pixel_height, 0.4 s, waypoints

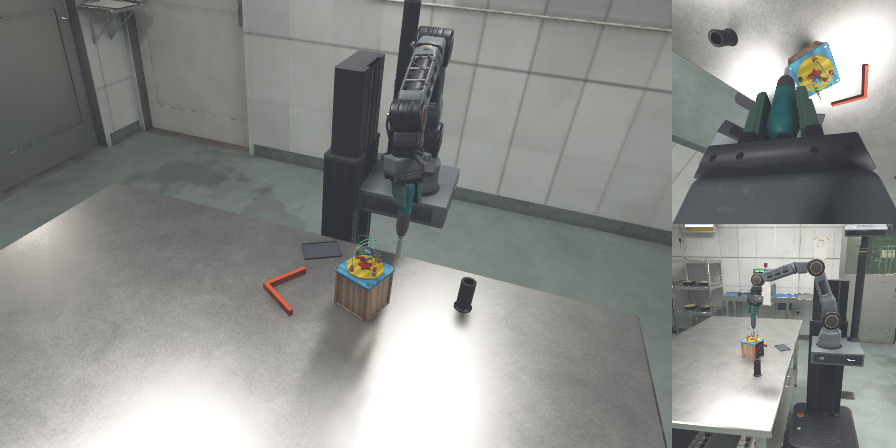R 191 551 974, 9 98 -19, -89 -1 -46, 30. Base. Camera 872, 3 54 84, 100 -5 0

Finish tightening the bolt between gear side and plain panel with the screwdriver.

R406196321501500500470 B500500500
